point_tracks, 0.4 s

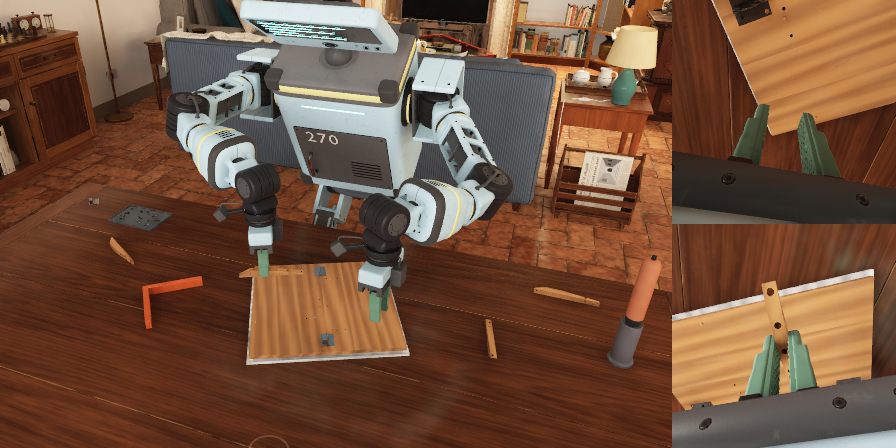R -157 98 1245, 0 87 49, -9 -49 87, 10. L 85 169 1115, -1 87 49, 45 -44 78, 30. Base. Camera 784, 1 -87 -50
0: (259.6, 220.1, 1.186)
1: (263.2, 271.8, 1.232)
2: (263.5, 264.1, 1.258)
10: (381.1, 257.5, 1.056)
11: (382.9, 302.0, 1.134)
12: (373.1, 316.0, 1.096)
base: (0.000, 0.000, 0.000)

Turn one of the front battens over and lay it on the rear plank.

0: (259.5, 220.0, 1.186)
1: (263.2, 270.5, 1.236)
2: (263.4, 265.4, 1.254)
10: (428.5, 252.7, 1.067)
11: (431.7, 299.0, 1.140)
12: (413.9, 308.3, 1.113)
